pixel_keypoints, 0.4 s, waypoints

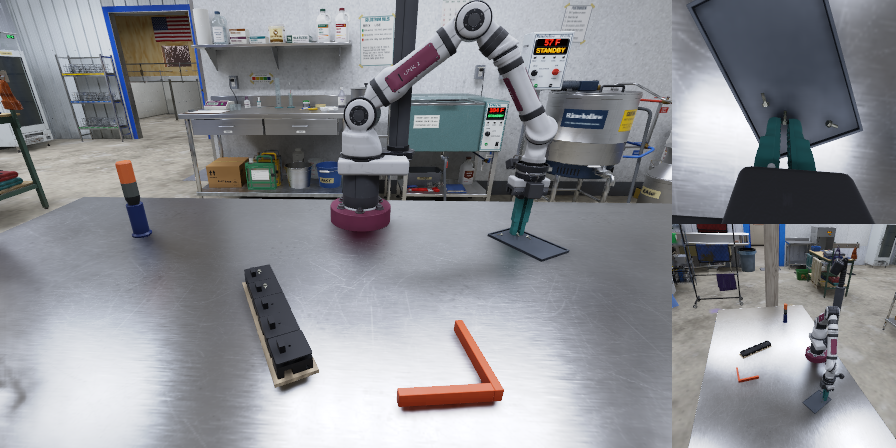R 460 15 855, 0 92 40, -100 -1 3, 6. Camera 1137, -1 -92 -40

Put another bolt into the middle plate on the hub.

R692427461682497467675497466
